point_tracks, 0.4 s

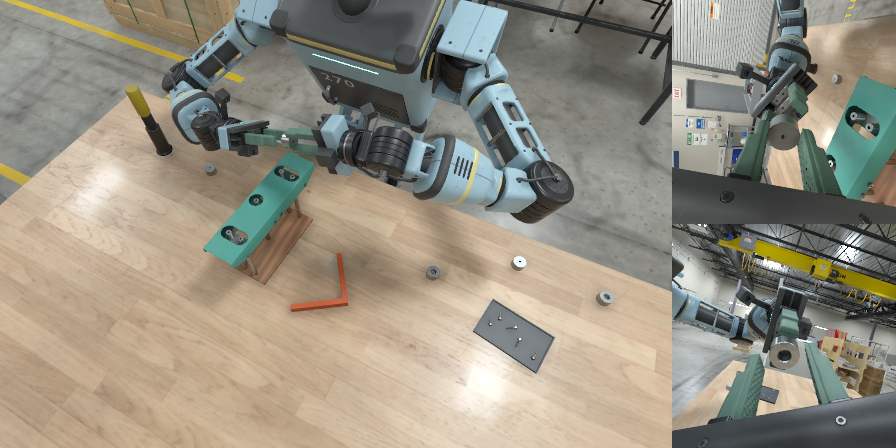R -118 -177 843, 84 19 -52, -55 34 -76, 42. L -80 -167 821, -83 -20 51, 29 63 72, 30. Base. Camera 901, -2 -54 -84
0: (236.8, 133.0, 0.904)
1: (287.6, 134.7, 0.866)
2: (268.0, 140.2, 0.819)
10: (345.8, 146.0, 0.759)
11: (299.7, 149.4, 0.839)
12: (290.7, 130.2, 0.803)
base: (0.000, 0.000, 0.000)

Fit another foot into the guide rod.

0: (217.7, 125.1, 0.921)
1: (269.7, 135.6, 0.905)
2: (252.5, 143.0, 0.856)
10: (338.2, 140.7, 0.761)
11: (296.4, 148.9, 0.846)
12: (288.1, 135.6, 0.824)
